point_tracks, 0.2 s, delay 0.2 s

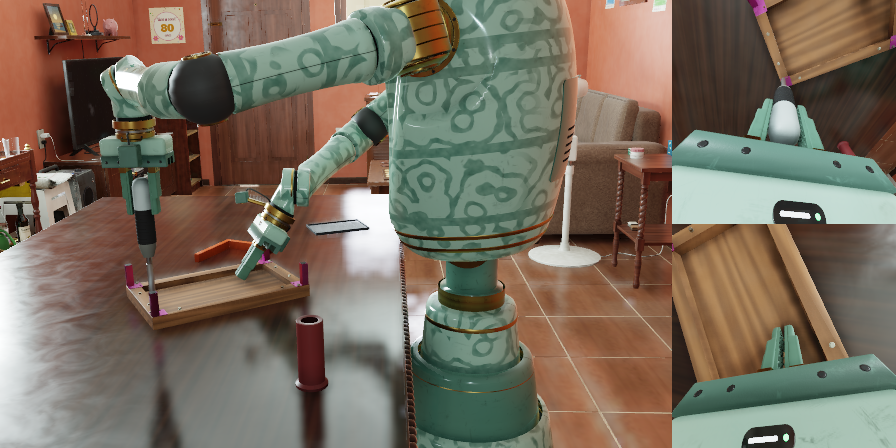R -194 100 1430, -53 85 3, -31 -23 92, 4. L -332 -30 1186, 3 96 28, 100 -1 -8, 32. Base. Camera 483, -3 -97 -26
0: (272.4, 222.5, 1.426)
1: (242.9, 273.1, 1.418)
2: (240.8, 269.7, 1.441)
10: (134.8, 136.5, 1.153)
11: (157.3, 205.6, 1.184)
12: (127.9, 205.9, 1.188)
base: (0.000, 0.000, 0.000)

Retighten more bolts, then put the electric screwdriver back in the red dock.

0: (272.4, 223.7, 1.427)
1: (243.2, 274.5, 1.418)
2: (240.8, 270.7, 1.443)
10: (134.6, 136.0, 1.153)
11: (154.5, 205.2, 1.185)
12: (130.4, 205.5, 1.188)
